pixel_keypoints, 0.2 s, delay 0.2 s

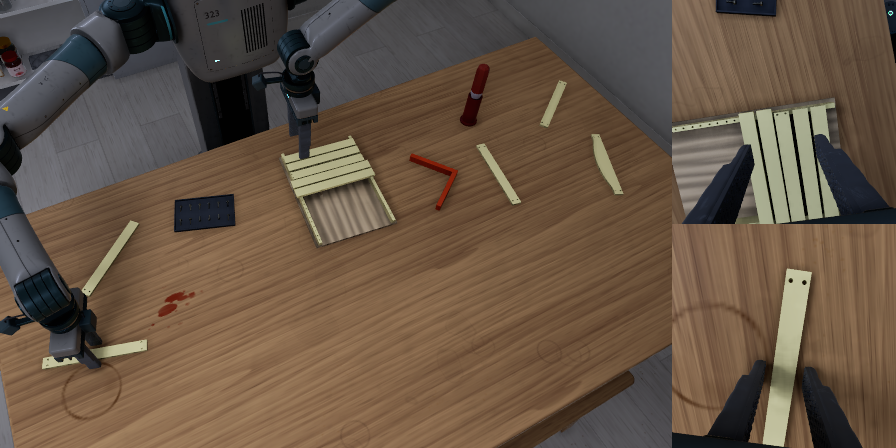R -507 269 1162, -2 57 82, -20 -81 56, 40. L -88 -197 1330, -5 58 82, -35 -78 53, 66. Base. Camera 1133, 2 -57 -82

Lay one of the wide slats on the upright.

R238655500258708501260673498 L462320500 B500500500
